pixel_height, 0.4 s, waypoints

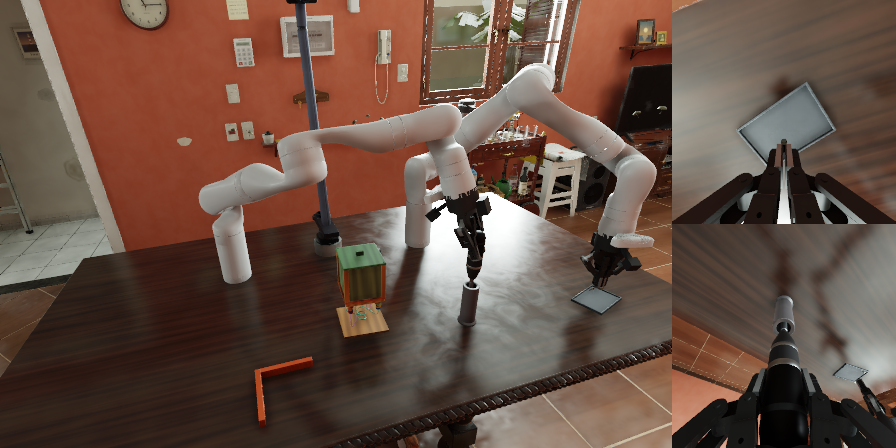R 314 442 757, 30 93 -20, 56 0 83, 36. L 697 603 831, 0 100 -1, -100 0 4, 2. Camera 665, -2 43 90, 100 5 0

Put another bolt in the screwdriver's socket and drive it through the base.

R478223285500500500464 L577267105488514511498
